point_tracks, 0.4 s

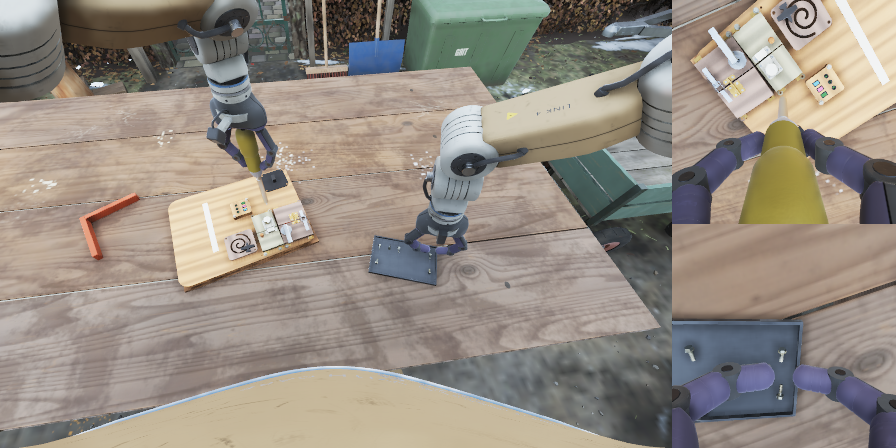R 214 62 629, 12 56 82, 97 10 -22, 12, tips 0 -15 130, 0 14 131. L -166 -123 568, -3 56 83, -98 -17 8, 22, tips 0 19 145, 0 -19 146. Base. Head 0 57. Camera 591, 0 -54 -84
0: (441.2, 220.1, 0.530)
1: (423.9, 250.1, 0.632)
2: (438.8, 251.9, 0.625)
3: (0.000, -0.015, 0.130)
4: (0.000, 0.014, 0.131)
10: (236.5, 108.0, 0.468)
11: (242.2, 159.9, 0.569)
12: (262.1, 163.0, 0.566)
13: (0.000, 0.019, 0.145)
14: (0.000, -0.019, 0.146)
base: (0.000, 0.000, 0.000)
head: (-0.001, 0.994)

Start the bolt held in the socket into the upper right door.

0: (439.6, 223.6, 0.539)
1: (422.5, 252.3, 0.641)
2: (437.6, 254.2, 0.634)
4: (0.000, 0.014, 0.130)
10: (238.0, 113.7, 0.477)
11: (246.7, 164.3, 0.578)
12: (259.5, 166.3, 0.575)
13: (0.000, -0.010, 0.130)
14: (0.000, 0.023, 0.121)
